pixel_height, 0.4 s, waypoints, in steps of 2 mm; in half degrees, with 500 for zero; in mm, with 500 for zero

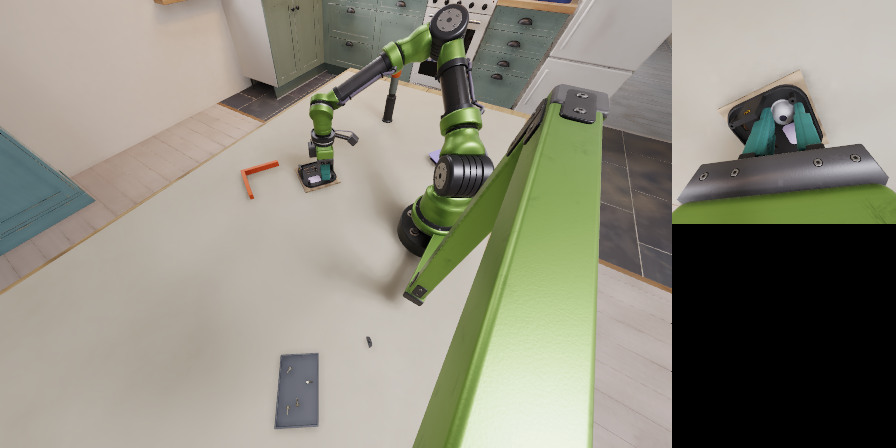R -37 510 582, 0 100 3, 13 3 -99, 29. Camera 1297, 0 81 59, 100 0 0

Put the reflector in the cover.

R324172393500500500515
